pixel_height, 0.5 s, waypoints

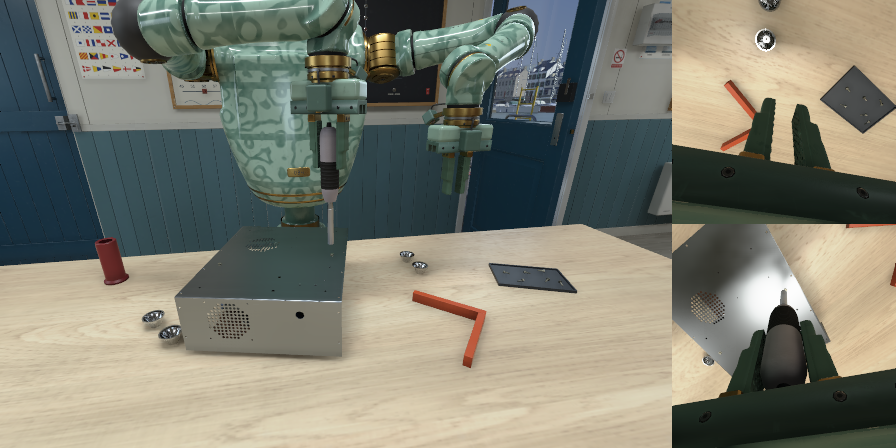R -12 84 523, -1 100 0, 92 0 -38, 31. L 235 157 620, 1 100 0, 97 -1 22, 18. Base. Camera 364, 0 35 94, 100 1 0

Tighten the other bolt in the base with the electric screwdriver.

R328161278500504500469 L452186209 B500501500
